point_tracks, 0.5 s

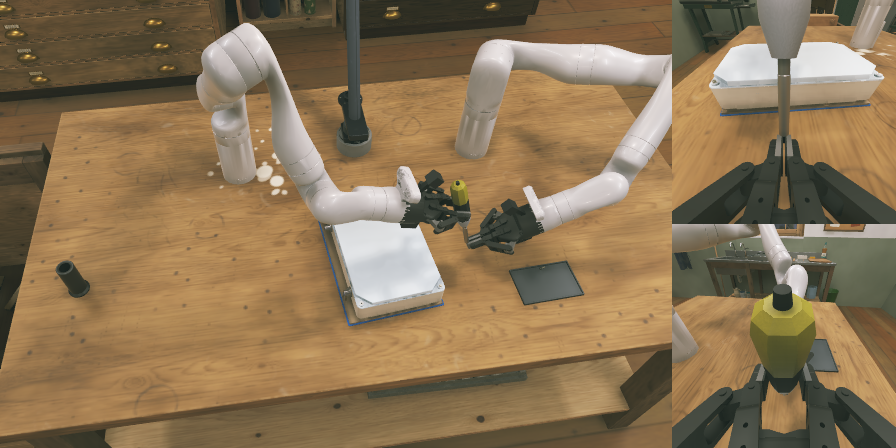R 262 -34 1212, 92 4 39, 23 76 -61, 32. L 335 40 1325, -88 38 28, -14 -78 61, 2. Camera 1131, 0 -61 -79
0: (407.5, 204.8, 1.164)
1: (451.1, 198.8, 1.228)
2: (459.8, 216.6, 1.196)
10: (525.3, 220.7, 1.292)
11: (474.5, 236.1, 1.332)
12: (477.3, 243.4, 1.319)

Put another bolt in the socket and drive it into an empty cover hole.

0: (407.2, 203.6, 1.163)
1: (453.5, 203.3, 1.216)
2: (456.8, 210.2, 1.203)
10: (525.3, 220.3, 1.291)
11: (474.6, 235.9, 1.330)
12: (477.1, 242.6, 1.318)
